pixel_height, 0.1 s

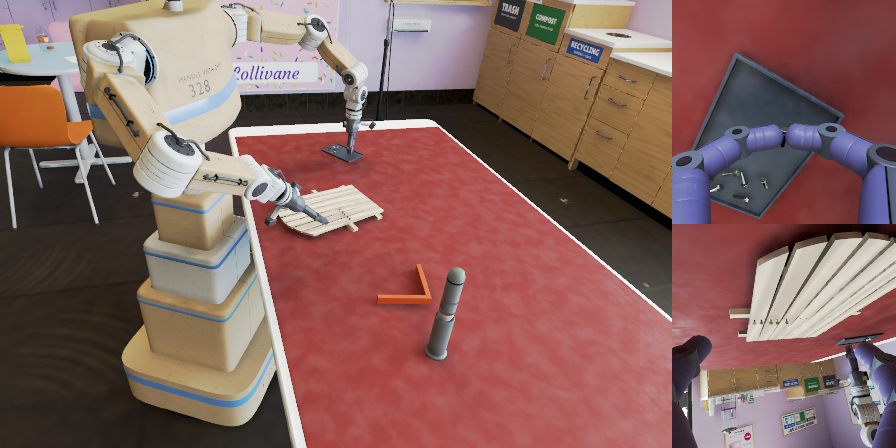R -36 652 1044, 42 65 64, -73 -18 66, 110, tips 0 -64 146, 0 63 147. L 102 736 1605, 0 100 0, -17 0 -99, 1, tips 0 9 130, 0 -8 131. Base. Camera 758, 3 56 83, 100 -6 0

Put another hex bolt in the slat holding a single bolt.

R307207107t500500500i500500500 L349152020500500500499t500496498i500507497 B500500500
